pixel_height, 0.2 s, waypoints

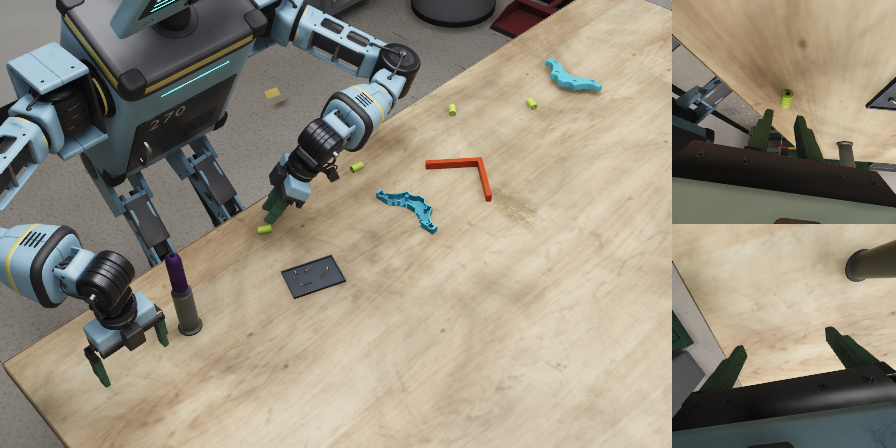R -395 1148 838, 0 100 0, 73 0 69, 110. L -186 1192 1246, -56 82 -10, 18 0 -98, 30. Base. Camera 1251, -3 70 71, 100 4 0

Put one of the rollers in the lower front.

R133358104 L269214048500498500500
